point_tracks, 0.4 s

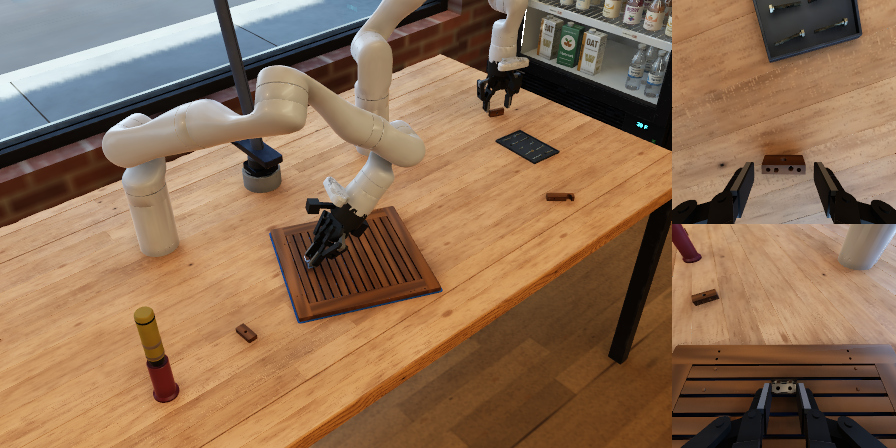R -43 64 1516, -58 74 35, -26 -58 77, 27. L 477 -357 2037, 4 79 61, -95 23 -23, 61. Camera 1770, -4 -79 -61
0: (347.5, 211.4, 1.474)
1: (318.2, 258.4, 1.498)
2: (313.2, 245.5, 1.534)
10: (500.4, 64.5, 1.964)
11: (483.9, 105.0, 2.028)
12: (508.4, 99.8, 2.047)

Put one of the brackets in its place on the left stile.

0: (347.2, 211.9, 1.474)
1: (316.5, 255.2, 1.508)
2: (314.3, 249.5, 1.524)
10: (501.0, 68.3, 1.973)
11: (484.3, 108.5, 2.036)
12: (508.7, 103.5, 2.055)
